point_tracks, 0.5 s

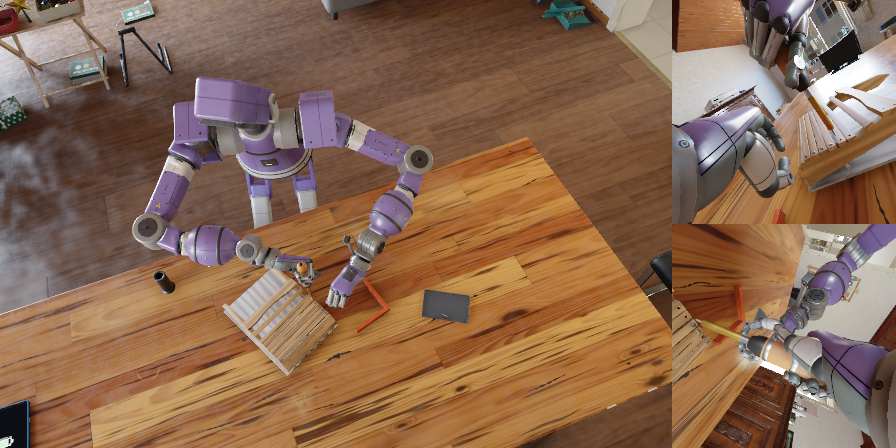R -67 195 1552, 48 86 -15, 86 -43 26, 0, tips 66 96 78, 21 32 75, 5 28 62, -11 27 53. L 0 245 1660, -20 80 57, 55 -40 74, 3, tips 17 -34 106, 19 -60 108, 6 -44 74, -10 -40 66. Base. Camera 2397, -7 -53 -84
0: (292.4, 254.2, 1.570)
1: (308.8, 292.0, 1.550)
2: (314.9, 288.8, 1.555)
3: (0.066, 0.096, 0.078)
4: (0.021, 0.032, 0.075)
5: (0.005, 0.028, 0.062)
6: (-0.011, 0.027, 0.053)
10: (342.9, 273.5, 1.591)
11: (337.0, 300.4, 1.668)
12: (332.9, 304.2, 1.651)
13: (0.017, -0.034, 0.106)
14: (0.019, -0.060, 0.108)
15: (0.006, -0.044, 0.074)
16: (-0.010, -0.040, 0.066)
base: (0.000, 0.000, 0.000)

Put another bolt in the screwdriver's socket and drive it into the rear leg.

0: (292.7, 254.9, 1.574)
1: (309.0, 292.6, 1.553)
2: (315.0, 289.4, 1.559)
3: (0.064, 0.095, 0.080)
4: (0.021, 0.031, 0.069)
5: (0.006, 0.030, 0.059)
6: (-0.011, 0.030, 0.050)
10: (342.9, 273.5, 1.591)
11: (337.0, 300.4, 1.668)
12: (332.9, 304.1, 1.651)
16: (-0.010, -0.040, 0.065)
